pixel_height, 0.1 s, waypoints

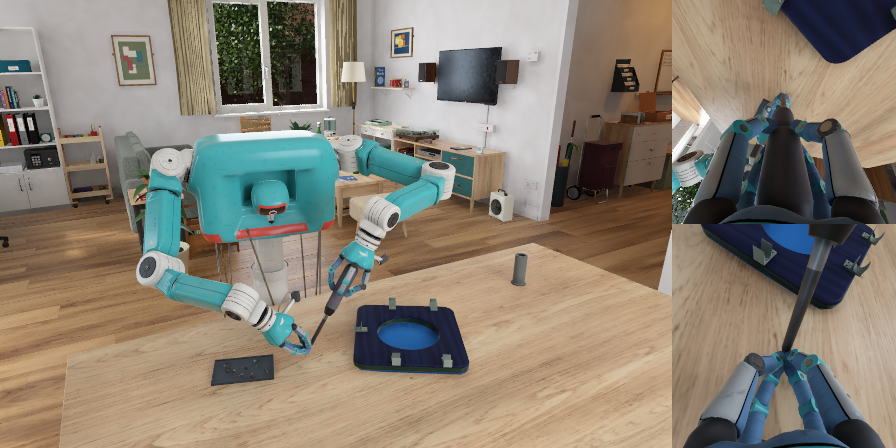R -88 660 997, 67 72 21, -9 36 -93, 0, tips 0 -4 123, 4 0 123, 0 6 124, -6 0 124. L 3 517 1028, -48 86 -16, 87 45 -18, 22, tips 0 17 122, 18 0 123, 0 -18 123, -18 0 123. Base. Camera 703, -1 32 95, 100 2 0

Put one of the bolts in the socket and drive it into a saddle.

R305346043500500501500t500521484i469500474m500468472r532500473 L340289184480536495486t499469476i458497462m498543456r543498460 B500500500
